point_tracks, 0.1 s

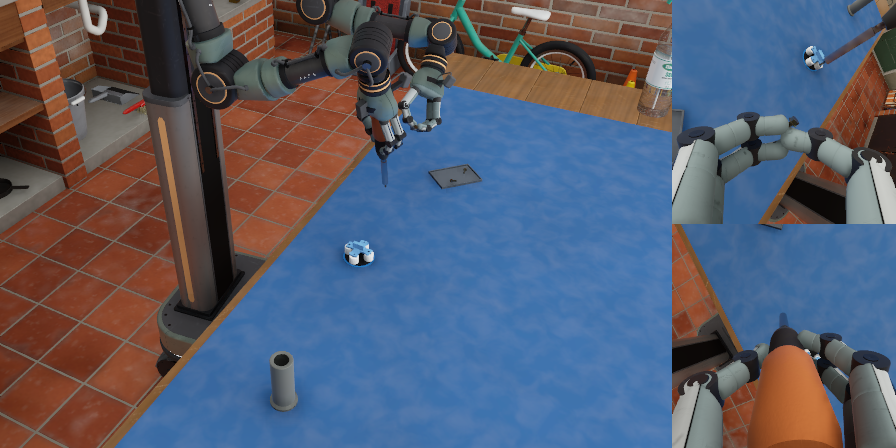R 91 -169 1321, 13 58 80, 65 56 -51, 21, tips 0 -19 145, 12 20 146, -12 19 146. L 183 -221 1530, -30 95 -10, -80 -30 -52, 0, tips 0 6 129, 12 -5 130, -12 -3 130. Base. Camera 924, 1 -79 -61
0: (375.2, 96.1, 1.224)
1: (373.2, 134.6, 1.332)
2: (387.1, 144.8, 1.310)
3: (0.000, -0.019, 0.145)
4: (0.012, 0.020, 0.146)
5: (-0.012, 0.019, 0.146)
10: (427.7, 81.3, 1.541)
11: (410.0, 127.2, 1.524)
12: (416.3, 130.5, 1.535)
13: (0.000, 0.006, 0.129)
14: (0.012, -0.005, 0.130)
15: (-0.012, -0.003, 0.130)
base: (0.000, 0.000, 0.000)

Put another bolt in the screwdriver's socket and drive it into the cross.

0: (368.5, 110.7, 1.232)
1: (365.8, 158.2, 1.321)
2: (374.6, 164.0, 1.306)
3: (0.000, 0.004, 0.134)
4: (0.012, -0.001, 0.137)
5: (-0.012, 0.000, 0.138)
10: (427.8, 81.3, 1.541)
11: (410.0, 127.2, 1.524)
12: (416.4, 130.5, 1.535)
13: (0.000, 0.005, 0.128)
14: (0.012, -0.002, 0.128)
15: (-0.012, -0.002, 0.129)
